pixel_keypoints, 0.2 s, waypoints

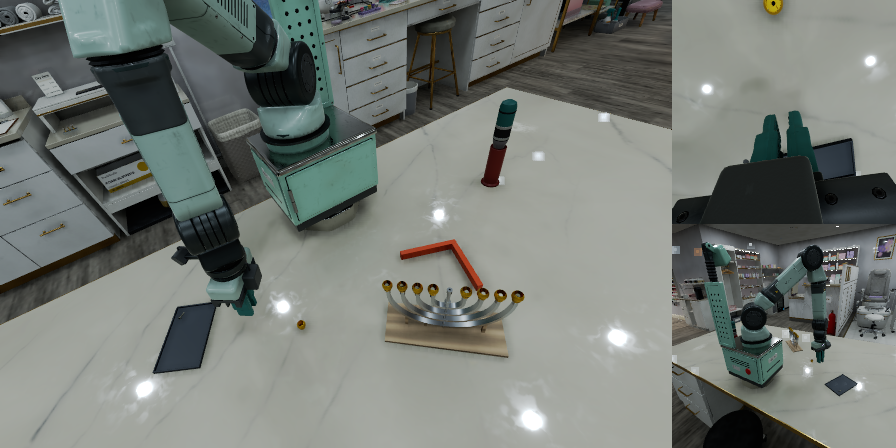R -176 161 596, 5 72 69, -6 70 -72, 11. Camera 1330, -15 -72 -68

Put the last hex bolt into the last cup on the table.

R373558512396606508394626507
